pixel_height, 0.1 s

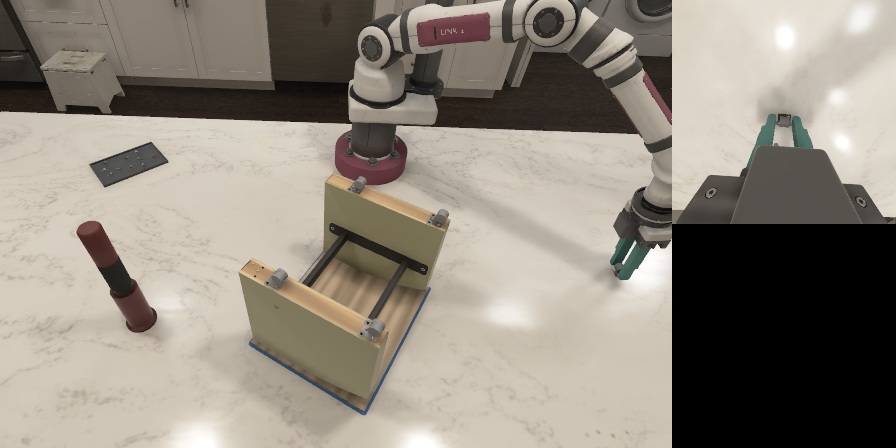R 557 590 474, 17 99 -1, 5 0 100, 23. Camera 610, 3 72 69, 100 -4 0

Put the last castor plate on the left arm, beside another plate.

R620266020500500500477
